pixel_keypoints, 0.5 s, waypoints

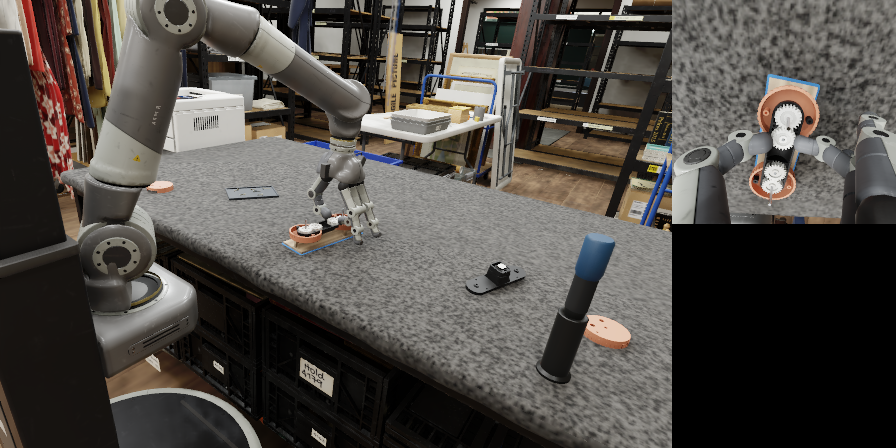R -4 -8 996, -10 92 39, 78 32 -54, 24, tips 0 -26 158, 30 105 172, 0 22 159, -30 95 176. Base. Camera 427, 7 -92 -40

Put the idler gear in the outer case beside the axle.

R503423500490489502505499498t500496500i500501500m500503500r500502499
